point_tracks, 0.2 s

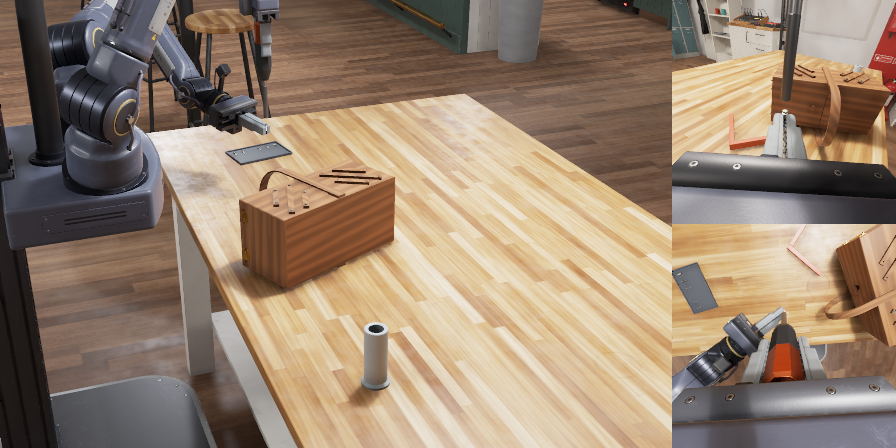R -156 -377 2042, 1 90 44, 33 41 -85, 32. L -164 -214 2127, 75 43 -50, -65 34 -68, 2. Base. Camera 1673, -1 -90 -44
0: (259.9, -8.8, 1.989)
1: (259.2, 44.5, 2.064)
2: (265.7, 50.5, 2.020)
10: (224.7, 108.0, 2.188)
11: (258.5, 128.9, 2.120)
12: (265.3, 126.3, 2.135)
base: (0.000, 0.000, 0.000)

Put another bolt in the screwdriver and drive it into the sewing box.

0: (260.0, -9.1, 1.989)
1: (261.2, 45.9, 2.050)
2: (263.8, 48.3, 2.033)
10: (224.7, 107.0, 2.187)
11: (258.8, 127.8, 2.120)
12: (265.0, 125.4, 2.134)
